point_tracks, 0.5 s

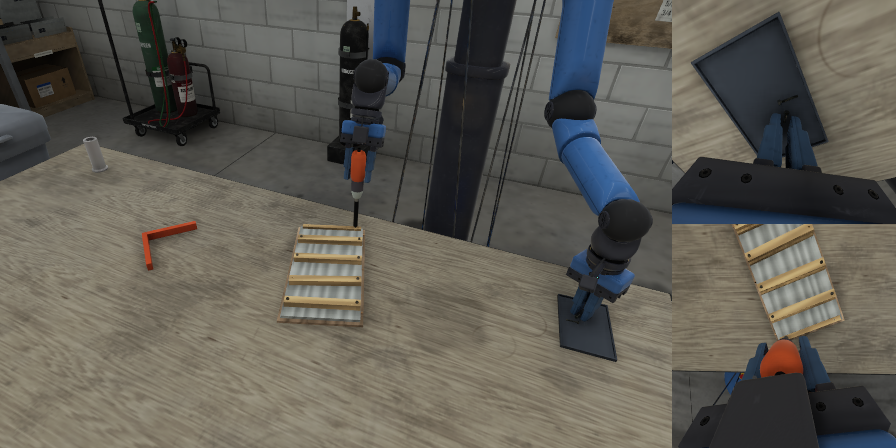R 51 -114 1019, -12 96 25, -97 -17 19, 39. L 503 176 881, 0 82 58, -56 -48 68, 12. Base. Camera 665, 1 -82 -58
0: (363.8, 122.8, 0.989)
1: (368.9, 176.6, 1.013)
2: (344.6, 172.8, 1.024)
10: (602.7, 264.6, 0.812)
11: (574.5, 304.7, 0.892)
12: (589.2, 314.2, 0.870)
base: (0.000, 0.000, 0.000)

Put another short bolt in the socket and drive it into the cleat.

0: (363.6, 124.9, 0.991)
1: (360.9, 177.2, 1.019)
2: (352.2, 175.8, 1.023)
10: (602.4, 265.5, 0.812)
11: (576.8, 307.1, 0.888)
12: (586.1, 313.2, 0.874)
